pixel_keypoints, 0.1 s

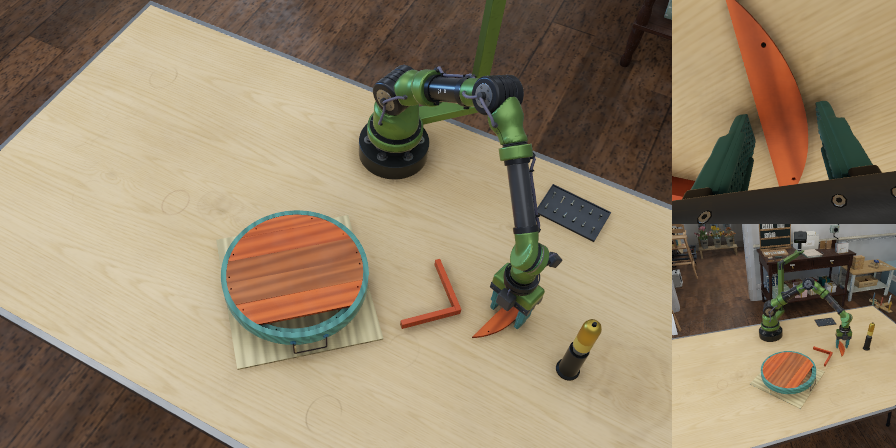R 364 185 1630, 0 57 82, 69 59 -41, 53. Camera 1468, -1 -56 -83

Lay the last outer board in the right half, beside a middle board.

R681587500662620496678639504
